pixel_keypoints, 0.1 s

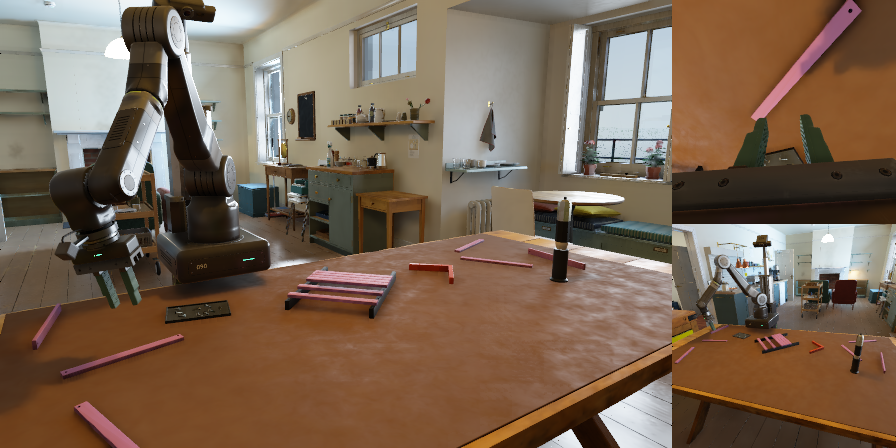R -408 145 890, 19 92 35, -98 16 9, 34. Base. Camera 415, -1 -98 -19

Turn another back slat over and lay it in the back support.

R233559455280632465258637479 B500500500
